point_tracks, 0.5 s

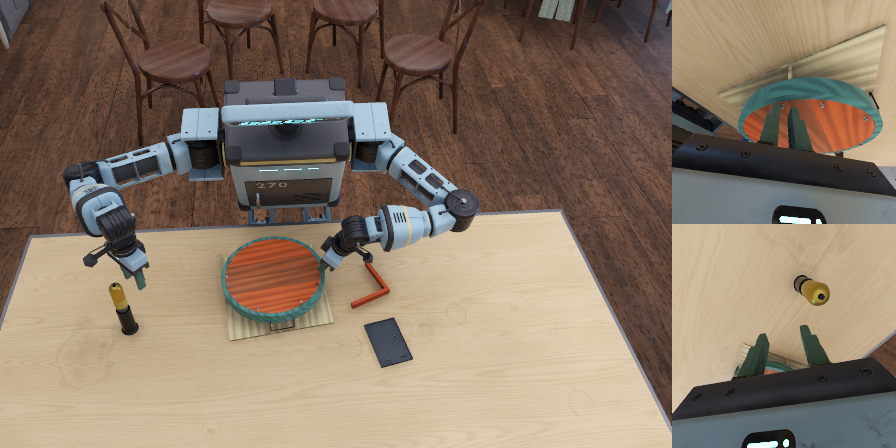R -524 144 1588, -3 69 72, -77 -47 43, 44. L -38 125 1822, -44 50 75, -43 62 -66, 13. Base. Camera 1495, 3 -70 -71
0: (123.4, 247.6, 1.501)
1: (141.5, 284.7, 1.574)
2: (126.0, 272.0, 1.602)
10: (340.0, 246.1, 1.732)
11: (319.7, 268.6, 1.811)
12: (324.6, 261.3, 1.833)
base: (0.000, 0.000, 0.000)

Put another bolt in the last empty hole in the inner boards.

0: (123.4, 247.7, 1.502)
1: (141.6, 284.7, 1.574)
2: (126.0, 272.0, 1.602)
10: (365.1, 250.3, 1.706)
11: (340.0, 276.7, 1.766)
12: (341.4, 268.7, 1.790)
